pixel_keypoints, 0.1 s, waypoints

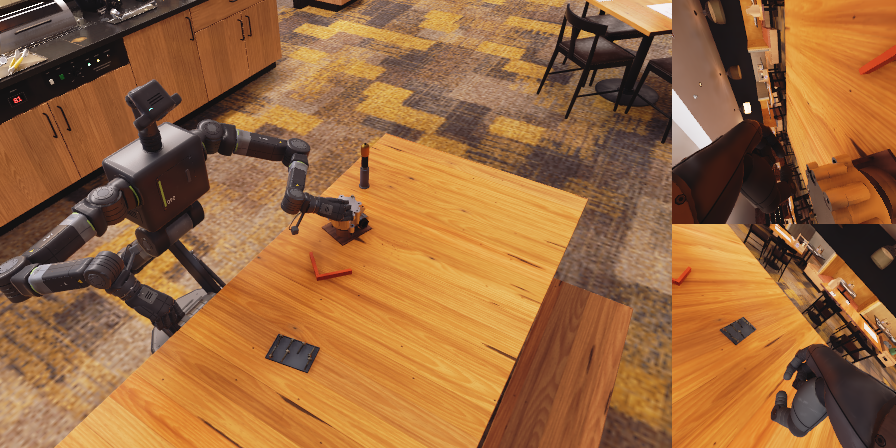R -446 258 1330, 2 74 67, 98 13 -17, 8, tips 18 31 106, 18 64 108, 7 44 74, -10 40 66, -21 39 60. L 35 -40 1821, 50 -5 87, -83 -32 46, 5, tips 18 -33 107, 18 -61 108, 6 -44 74, -10 -40 66, -21 -39 59. Base. Camera 1383, -2 -74 -67

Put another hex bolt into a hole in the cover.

R320600500326642501337645500t500500500i500500500m500500499r500500500l500500500 L488492475503496476505498479t500500500i500501500m500500500r500500500l500500500 B500501500
